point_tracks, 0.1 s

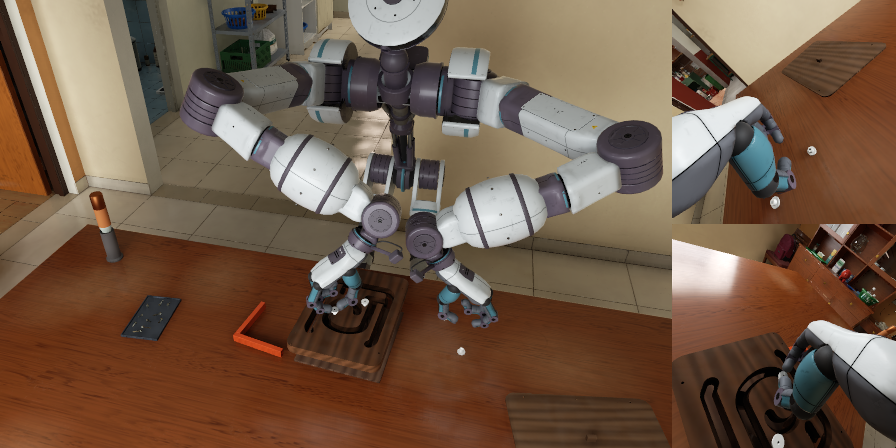R -6 194 1235, 2 83 56, -97 15 -19, 2, tips 25 41 134, 27 72 136, 9 55 81. L 302 233 1277, 2 82 58, -96 -14 23, 16, tips 24 -33 134, 26 -83 135, 9 -54 93. Base. Camera 971, -2 -83 -56
0: (331.5, 267.0, 1.167)
1: (337.3, 307.2, 1.237)
2: (327.8, 309.0, 1.233)
3: (0.025, 0.041, 0.134)
4: (0.027, 0.072, 0.136)
5: (0.009, 0.055, 0.081)
10: (469.9, 283.7, 1.208)
11: (455.7, 320.7, 1.281)
12: (471.1, 323.5, 1.273)
13: (0.024, -0.033, 0.134)
14: (0.026, -0.083, 0.135)
15: (0.009, -0.054, 0.093)
base: (0.000, 0.000, 0.000)

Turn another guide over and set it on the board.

0: (331.5, 267.0, 1.167)
1: (337.0, 307.2, 1.237)
2: (328.2, 308.9, 1.233)
3: (0.025, 0.045, 0.132)
4: (0.028, 0.069, 0.134)
5: (0.009, 0.055, 0.082)
10: (468.2, 288.6, 1.218)
11: (454.7, 325.5, 1.290)
12: (469.9, 328.3, 1.282)
13: (0.024, -0.034, 0.134)
